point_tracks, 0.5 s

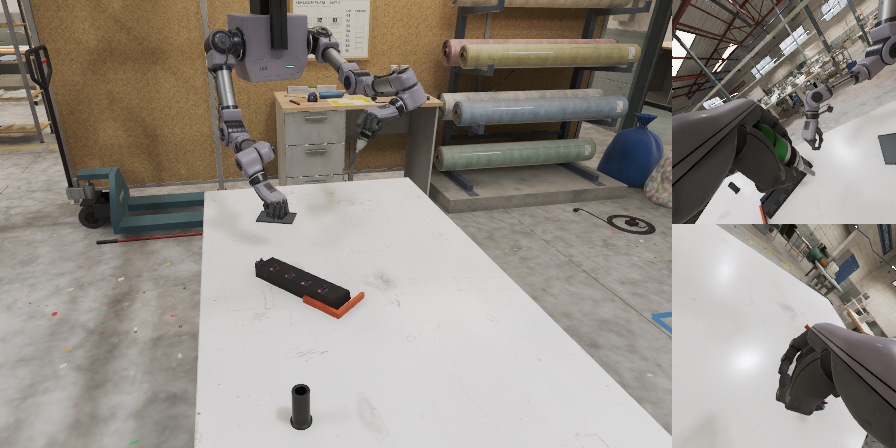R -205 -12 1603, -4 93 36, 87 20 -45, 0, tips 15 41 108, 21 51 110, 5 45 63, -12 43 56, -28 40 51. L 91 -297 1591, -44 86 25, 79 24 56, 28, tips 15 -20 124, 22 -64 125, 5 -63 124, -12 -43 56, -28 -40 51. Base. Camera 831, 2 -89 -45
0: (274.9, 185.8, 1.560)
1: (272.9, 218.9, 1.607)
2: (277.6, 220.1, 1.598)
3: (0.015, 0.041, 0.108)
4: (0.021, 0.051, 0.110)
5: (0.005, 0.045, 0.063)
6: (-0.012, 0.043, 0.056)
7: (-0.028, 0.040, 0.051)
10: (377.9, 103.1, 1.561)
11: (366.9, 138.2, 1.605)
12: (356.2, 133.3, 1.578)
13: (0.015, -0.020, 0.124)
14: (0.022, -0.064, 0.125)
15: (0.005, -0.063, 0.124)
16: (-0.012, -0.043, 0.056)
17: (-0.028, -0.040, 0.051)
base: (0.000, 0.000, 0.000)

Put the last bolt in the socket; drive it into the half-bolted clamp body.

0: (275.2, 185.8, 1.559)
1: (273.0, 218.9, 1.606)
2: (277.9, 220.1, 1.597)
3: (0.018, 0.046, 0.105)
4: (0.020, 0.045, 0.106)
5: (0.005, 0.045, 0.062)
10: (378.2, 102.6, 1.560)
11: (365.7, 137.1, 1.599)
12: (358.2, 133.6, 1.580)
13: (0.018, -0.049, 0.116)
14: (0.022, -0.051, 0.121)
15: (0.004, -0.051, 0.119)
17: (-0.027, -0.040, 0.051)
base: (-0.002, 0.001, -0.009)
